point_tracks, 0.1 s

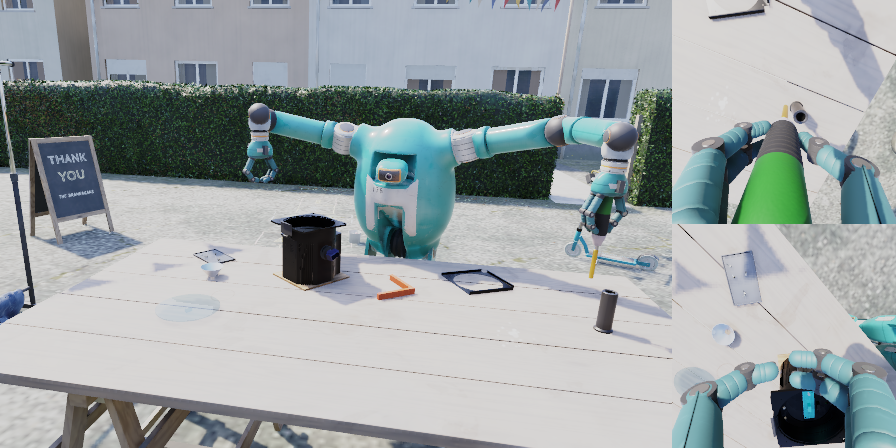R -263 -145 1633, -2 96 27, 79 -15 60, 10, tips 0 -14 129, 12 13 131, -12 13 130. L 690 10 1217, -4 96 29, 99 0 15, 27, tips 0 22 144, 12 -22 146, -12 -22 146. Base. Camera 587, 3 -97 -26
0: (259.1, 147.1, 1.601)
1: (256.0, 182.1, 1.625)
2: (263.5, 181.3, 1.642)
3: (0.000, -0.014, 0.129)
4: (0.012, 0.013, 0.131)
5: (-0.012, 0.013, 0.130)
10: (609.6, 181.5, 1.182)
11: (607.9, 226.7, 1.220)
12: (591.7, 226.7, 1.214)
13: (0.000, 0.022, 0.144)
14: (0.012, -0.022, 0.146)
15: (-0.012, -0.022, 0.146)
base: (0.000, 0.000, 0.000)

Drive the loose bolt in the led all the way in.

0: (258.9, 147.2, 1.601)
1: (255.8, 182.2, 1.625)
2: (263.3, 181.4, 1.642)
5: (-0.012, 0.013, 0.131)
10: (587.9, 175.5, 1.197)
11: (583.2, 220.3, 1.235)
12: (572.3, 220.1, 1.230)
13: (0.000, 0.003, 0.137)
14: (0.012, -0.006, 0.141)
15: (-0.012, -0.005, 0.140)
